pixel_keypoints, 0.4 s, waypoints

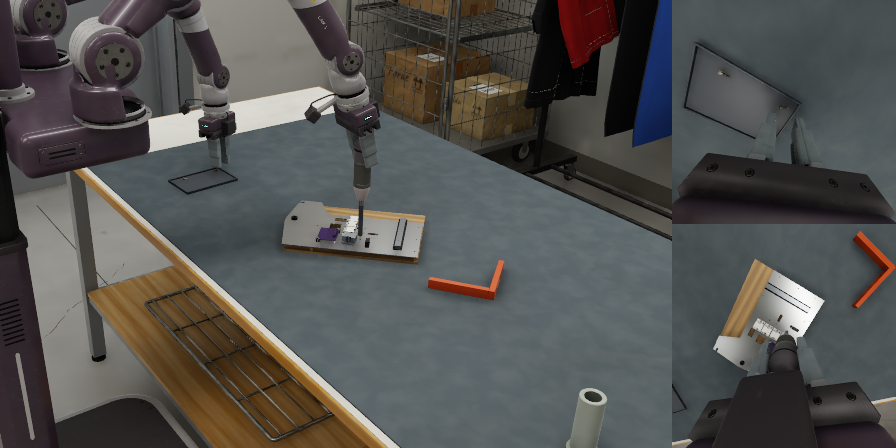R 60 -139 1685, 21 81 55, 51 39 -77, 36. L -299 -164 2103, 2 91 42, 51 -37 78, 24. Base. Camera 845, 2 -89 -45

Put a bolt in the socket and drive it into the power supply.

R516321500521393498533403503 B500500500
